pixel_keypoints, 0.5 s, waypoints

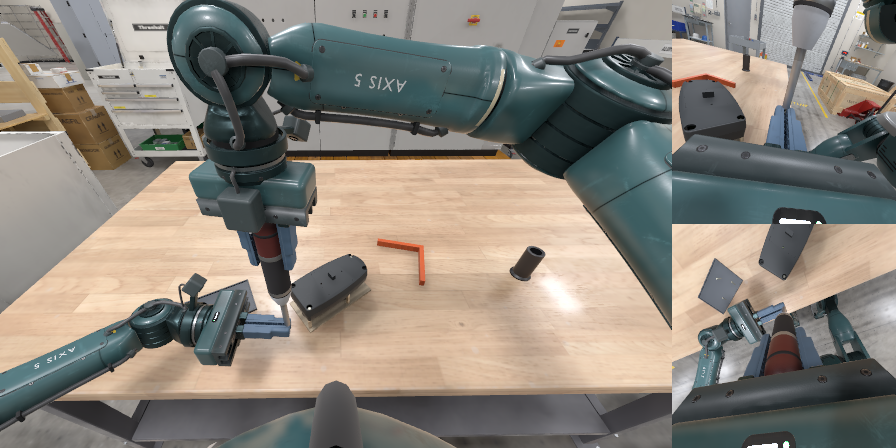R -79 40 310, -1 78 63, 99 11 -13, 34. L -89 175 417, 100 5 4, 0 63 -78, 3. Base. Head 0 39. Camera 1276, 0 -78 -63

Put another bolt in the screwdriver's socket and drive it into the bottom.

R417414497428544491444547505 L375648499446664495448641505 B500500500
